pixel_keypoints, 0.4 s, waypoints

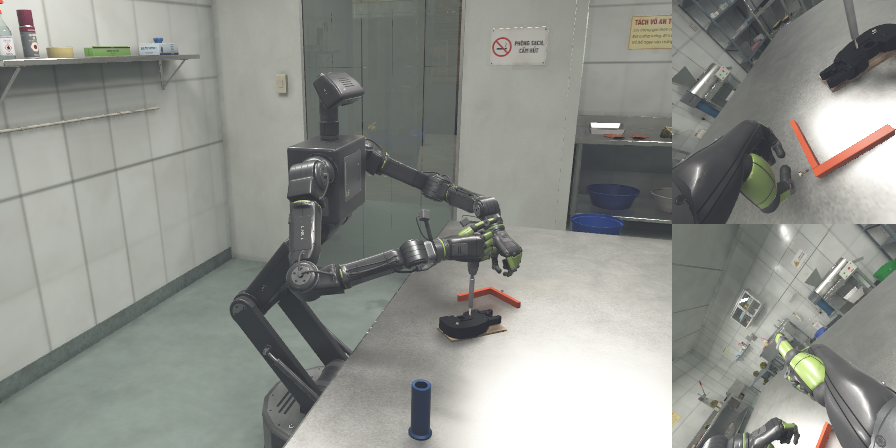R 399 22 1522, 60 -28 75, 80 12 -59, 0, tips 65 95 80, 22 47 76, 5 45 76, -12 44 75, -29 47 75. L 523 162 1760, 4 96 27, -44 -22 87, 4, tips 17 -34 106, 18 -61 108, 6 -44 74, -10 -40 66, -22 -39 60. Base. Camera 749, -2 -95 -30

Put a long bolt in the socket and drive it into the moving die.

R625534500641513500648514500t499501500i500500497m500500498r500501497l500500498 L666521500663574498666576502t501500500i500500500m500500500r500500500l500500500 B500500500
